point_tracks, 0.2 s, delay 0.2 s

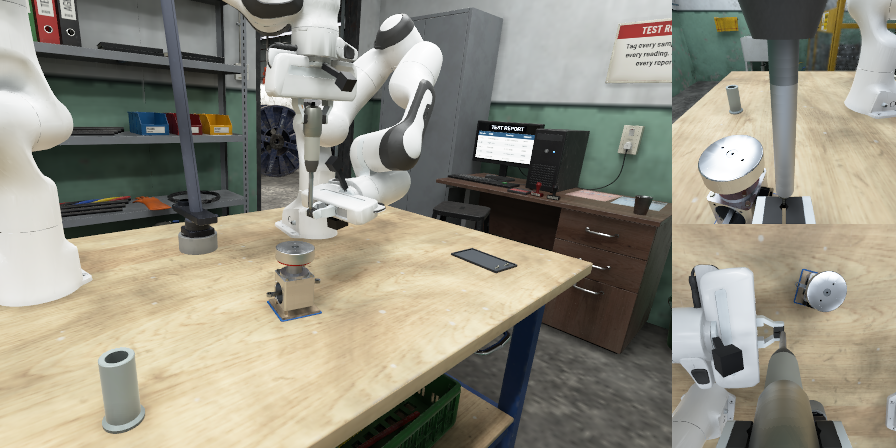R -46 -211 781, -5 96 28, -75 15 -64, 37. L -46 -24 844, -75 30 -59, -66 -24 71, 2. Camera 389, 5 -96 -28
0: (313.7, 50.9, 0.747)
1: (322.8, 116.8, 0.799)
2: (299.9, 116.2, 0.762)
10: (353.9, 197.0, 0.915)
11: (310.1, 210.6, 0.852)
12: (316.5, 212.9, 0.837)

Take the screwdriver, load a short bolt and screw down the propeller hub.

0: (313.6, 51.5, 0.747)
1: (320.8, 117.3, 0.796)
2: (301.9, 116.7, 0.766)
10: (354.2, 195.8, 0.913)
11: (310.0, 209.0, 0.852)
12: (317.0, 211.5, 0.834)
